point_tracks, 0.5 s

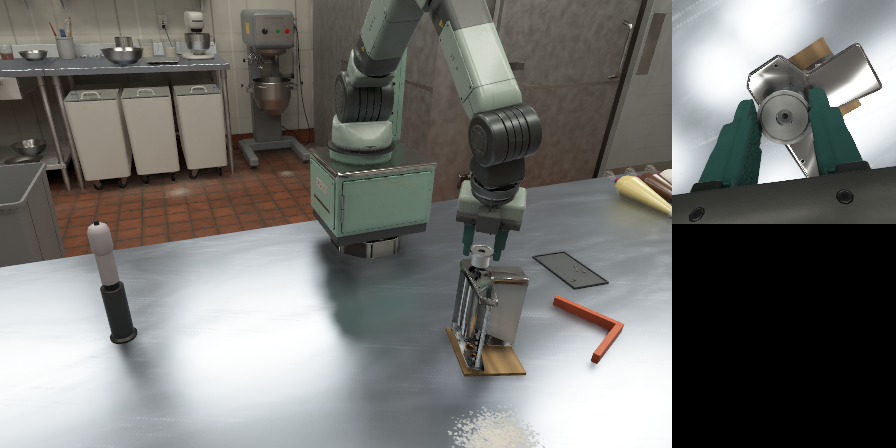R 248 41 766, 9 72 69, 94 16 -30, 38. Camera 579, 1 -90 -44
0: (491.7, 192.6, 0.684)
1: (463.9, 243.9, 0.775)
2: (499.3, 250.0, 0.757)

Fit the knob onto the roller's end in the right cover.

0: (490.6, 197.0, 0.687)
1: (474.3, 249.6, 0.772)
2: (486.6, 251.7, 0.766)
